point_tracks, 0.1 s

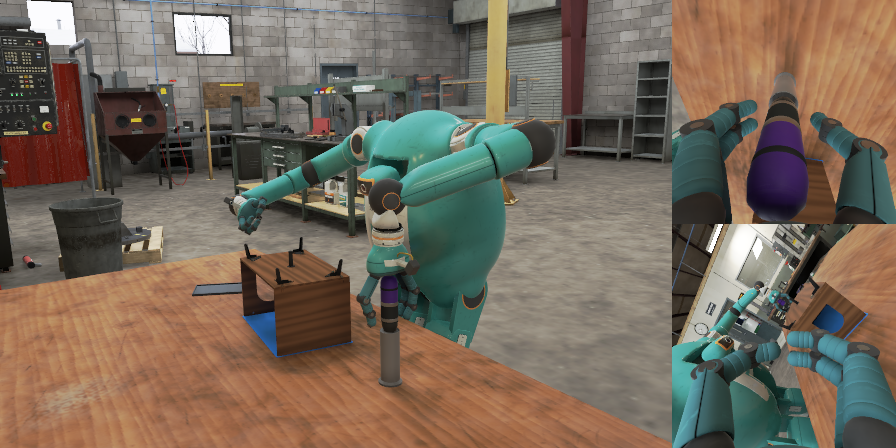R -234 -19 1808, 37 18 -91, -51 86 -4, 6, tips 0 -12 129, 12 11 131, -12 11 130. L 102 178 1193, 2 97 25, -85 15 -50, 59, tips 0 39 145, 12 -37 147, -12 -38 147. Base. Camera 1319, -3 -98 -20
0: (246.8, 210.1, 1.918)
1: (258.7, 212.7, 1.809)
2: (254.2, 220.2, 1.808)
3: (0.000, -0.012, 0.129)
4: (0.012, 0.011, 0.131)
5: (-0.012, 0.011, 0.130)
10: (386.9, 255.2, 1.163)
11: (370.4, 318.2, 1.173)
12: (403.1, 309.1, 1.213)
13: (0.000, 0.039, 0.145)
14: (0.012, -0.037, 0.147)
15: (-0.012, -0.038, 0.147)
base: (0.000, 0.000, 0.000)

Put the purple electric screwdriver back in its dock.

0: (246.9, 209.9, 1.918)
1: (258.8, 212.6, 1.809)
2: (254.2, 220.1, 1.808)
5: (-0.012, 0.011, 0.131)
10: (386.6, 240.0, 1.157)
11: (370.1, 303.5, 1.167)
12: (403.0, 294.7, 1.207)
14: (0.012, -0.038, 0.147)
